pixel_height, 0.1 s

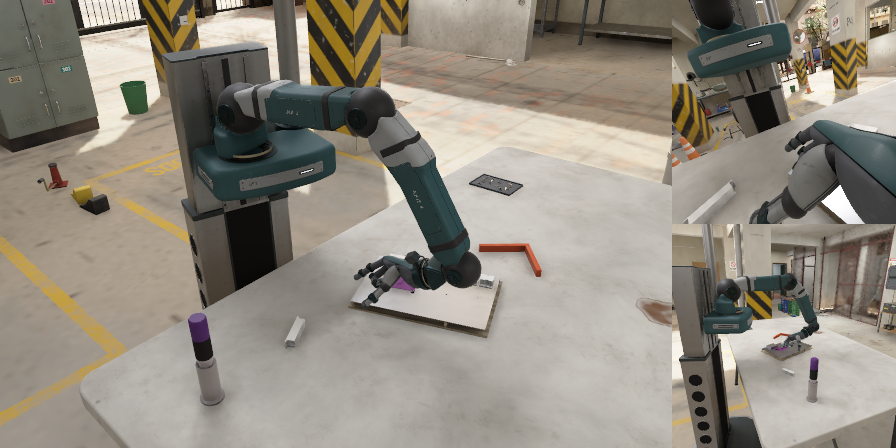R 30 729 1036, -82 56 -11, -13 0 99, 62, tips 16 -5 124, 15 100 125, 7 43 74. Base. Camera 815, -2 48 88, 100 4 0

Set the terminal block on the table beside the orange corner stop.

R360289087500501500500t500500500i500499500m500500500 B466501483
